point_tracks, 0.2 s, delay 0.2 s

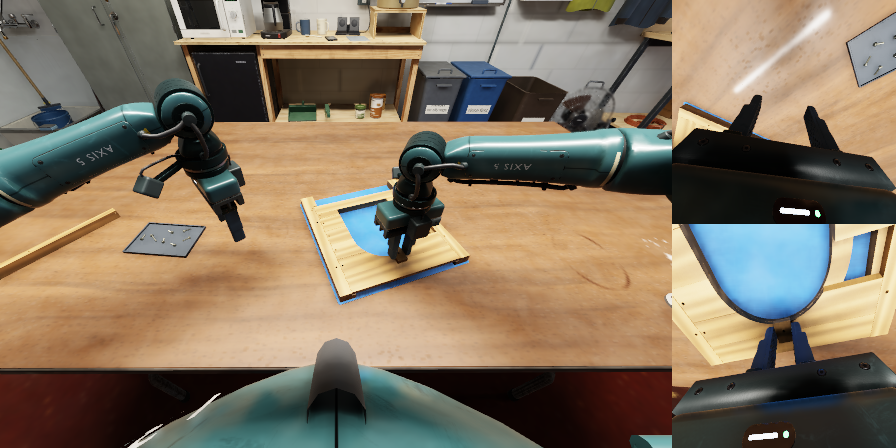R 131 54 512, 0 74 68, 94 -23 24, 22. L -199 0 470, -1 72 70, -64 -54 55, 60. Base. Head 0 44. Camera 438, 0 -72 -69
0: (410.2, 203.1, 0.431)
1: (389.5, 251.8, 0.507)
2: (407.4, 246.7, 0.517)
10: (207.1, 167.4, 0.386)
11: (221.3, 212.2, 0.492)
12: (238.5, 235.0, 0.448)
base: (0.000, 0.000, 0.000)
head: (0.001, 0.767)

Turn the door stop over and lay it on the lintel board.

0: (409.9, 205.4, 0.435)
1: (390.0, 253.2, 0.511)
2: (406.5, 248.5, 0.521)
10: (207.1, 167.4, 0.387)
11: (221.2, 212.2, 0.492)
12: (238.4, 235.0, 0.448)
